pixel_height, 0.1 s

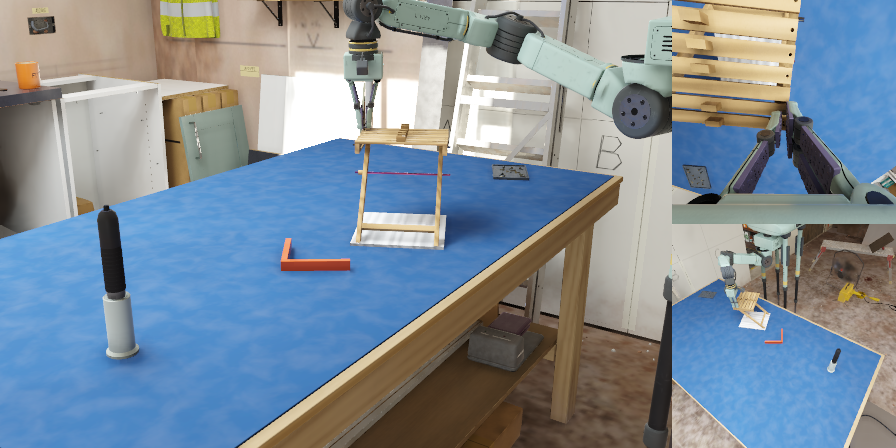R 59 302 1635, 1 100 2, -100 1 8, 5. Base. Camera 529, 0 32 95, 100 1 0

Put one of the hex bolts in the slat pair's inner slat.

R364120225500539500495 B500500500
